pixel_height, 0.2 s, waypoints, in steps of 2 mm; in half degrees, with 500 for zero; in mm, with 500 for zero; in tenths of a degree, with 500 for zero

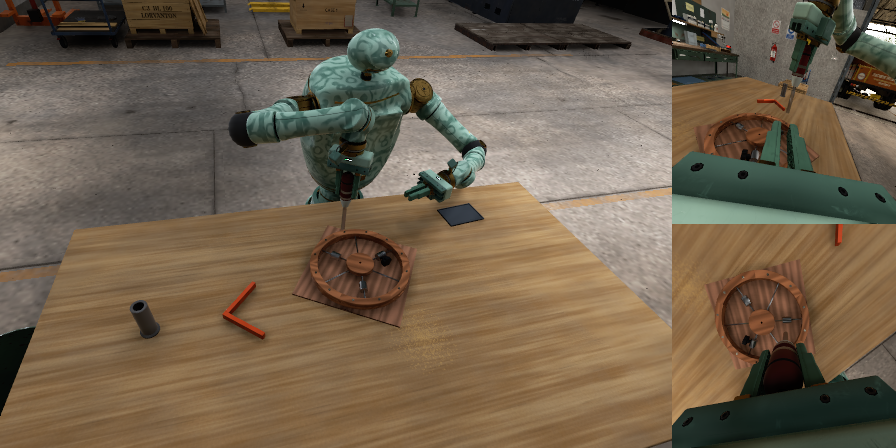R 67 601 812, -3 99 -10, -95 0 30, 35. L 272 669 902, -87 9 -49, -49 0 87, 10. Base. Camera 1631, 4 66 75, 100 -6 0

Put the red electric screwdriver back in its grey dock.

R345190516500500500490 L409194481500500500500 B498448483
